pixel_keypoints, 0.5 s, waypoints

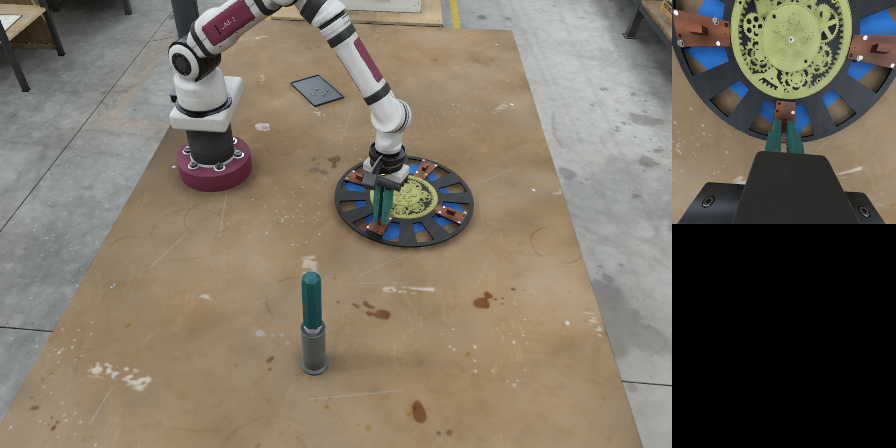R 94 -14 1126, -1 73 69, 85 37 -37, 7. Camera 1563, 0 -72 -69

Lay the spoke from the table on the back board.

R548422502539487501548492503
